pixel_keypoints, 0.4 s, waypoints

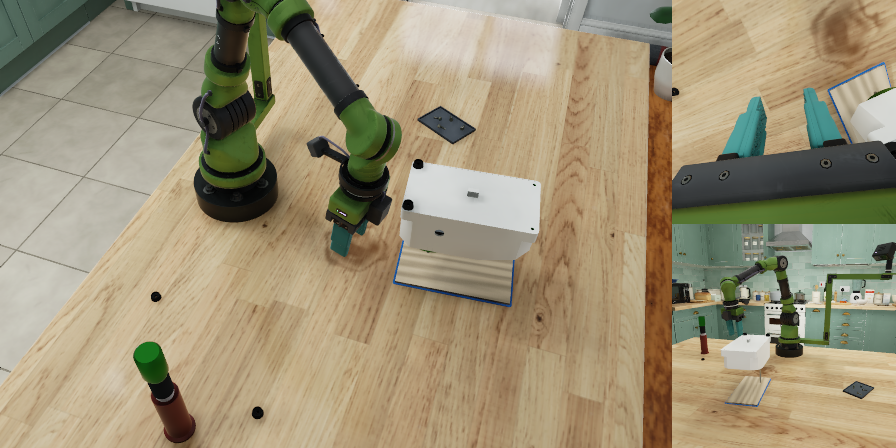R 20 19 957, -13 60 79, 54 -63 56, 42. Camera 904, 0 -67 -74

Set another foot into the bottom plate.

R471579482444649491472613488
